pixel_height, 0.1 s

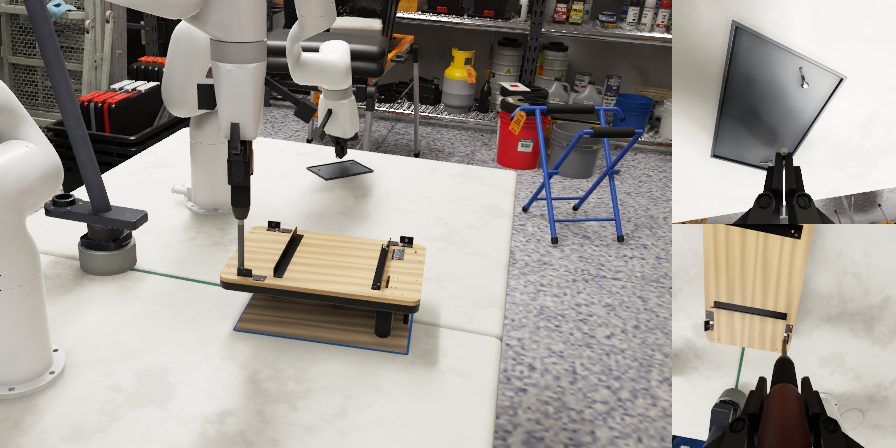R -119 336 956, 2 100 1, 0 1 -100, 34. L 43 560 1756, 11 98 18, -84 0 55, 2. Camera 610, 2 40 91, 100 -5 0

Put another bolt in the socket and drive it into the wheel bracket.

R239165272500500501466 L340147051500500500498
